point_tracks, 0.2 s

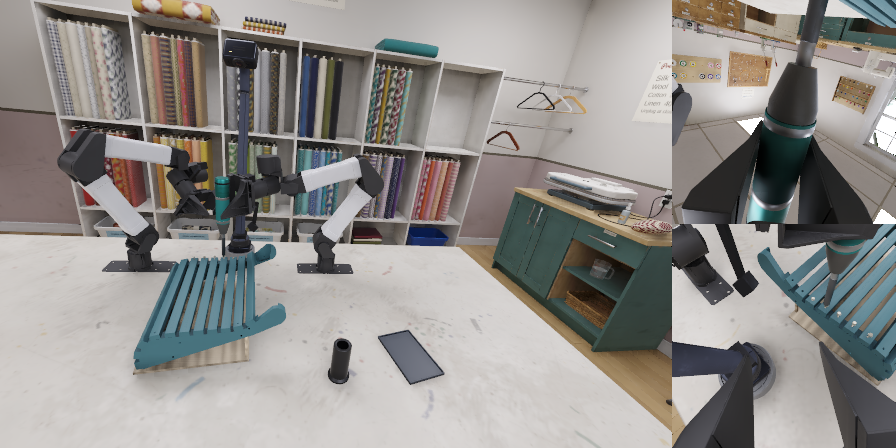R -387 -42 961, 61 78 -10, -41 20 -89, 62. L -320 -27 836, -64 30 -71, 77 32 -56, 37. Camera 556, 11 -92 -37
0: (192.2, 180.8, 0.973)
1: (223.1, 207.7, 0.998)
2: (203.3, 211.9, 0.924)
10: (255.3, 202.3, 0.921)
11: (225.4, 216.5, 0.820)
12: (213.9, 210.2, 0.852)

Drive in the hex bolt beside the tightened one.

0: (192.3, 180.7, 0.973)
1: (223.1, 207.7, 0.997)
2: (203.3, 211.9, 0.924)
10: (254.9, 202.7, 0.921)
11: (223.9, 216.5, 0.823)
12: (214.5, 211.4, 0.850)
